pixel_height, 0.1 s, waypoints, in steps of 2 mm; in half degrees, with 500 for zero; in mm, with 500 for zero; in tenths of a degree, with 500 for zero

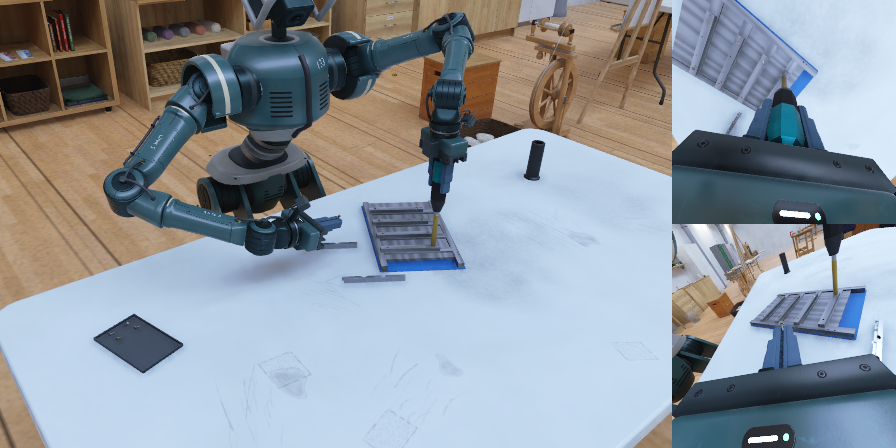R 16 720 1242, 75 18 64, 63 11 -77, 2. L 249 625 1262, 1 100 0, 48 -1 -88, 33. Base. Camera 1575, 1 50 86, 100 -3 0

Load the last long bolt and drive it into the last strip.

R340219427494499486498 L438184473500500501467 B500500500
